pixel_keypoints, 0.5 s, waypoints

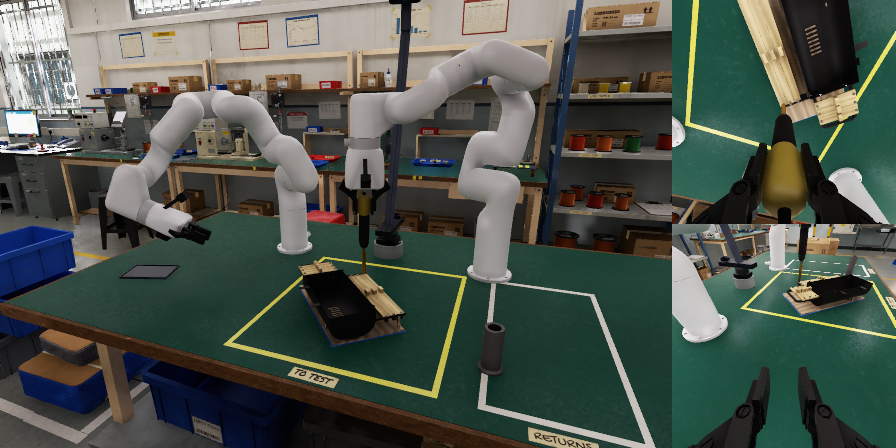R -408 33 1225, 91 41 6, -8 30 -95, 30. L 75 -51 1087, 1 96 30, -100 0 4, 34. Camera 530, -2 -95 -30

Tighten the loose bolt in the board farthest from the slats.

R327491500367511500361519500 L527403500523470499531470501
